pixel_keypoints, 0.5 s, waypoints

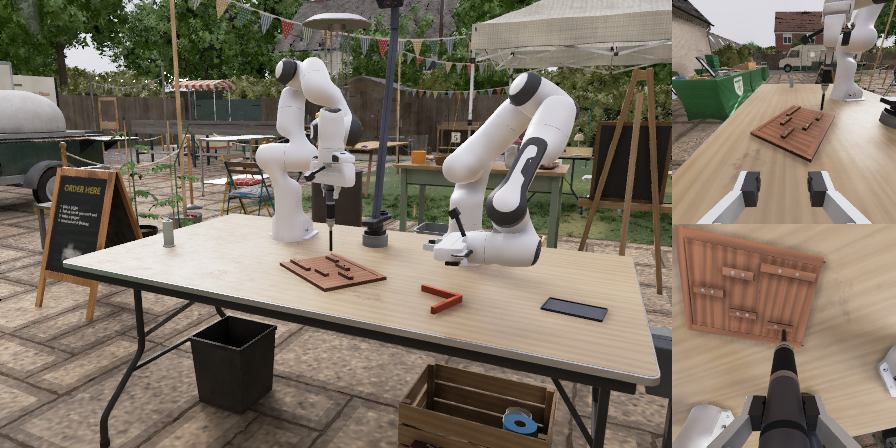R -18 -101 1732, -1 98 19, -66 -15 74, 29. L 266 58 1436, -90 -5 44, 44 -19 88, 40. Camera 511, 0 -98 -21

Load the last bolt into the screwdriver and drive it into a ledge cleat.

R494403500496456507492455494 L636534500596526500590533500
